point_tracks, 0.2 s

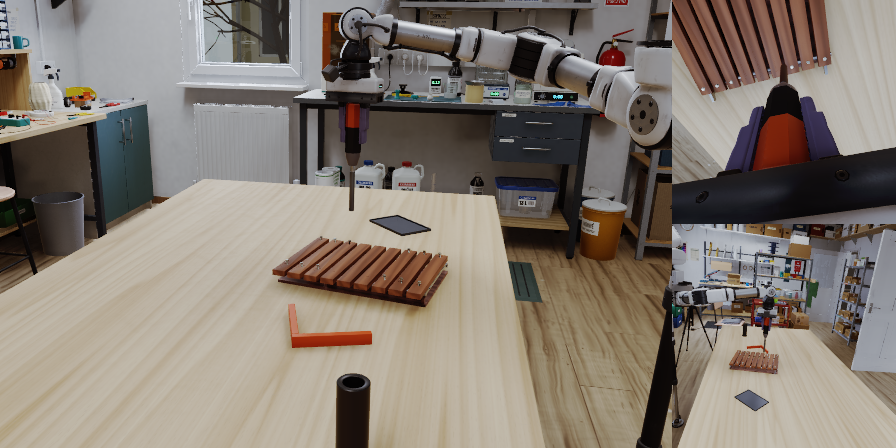R 36 -182 1320, -2 96 28, -92 -13 38, 31. Base. Camera 494, 1 -96 -29
0: (353.9, 77.1, 1.286)
1: (363.8, 136.9, 1.310)
2: (341.3, 135.1, 1.329)
base: (0.000, 0.000, 0.000)

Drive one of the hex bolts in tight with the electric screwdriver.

0: (353.2, 90.2, 1.314)
1: (356.2, 147.9, 1.344)
2: (347.4, 147.1, 1.352)
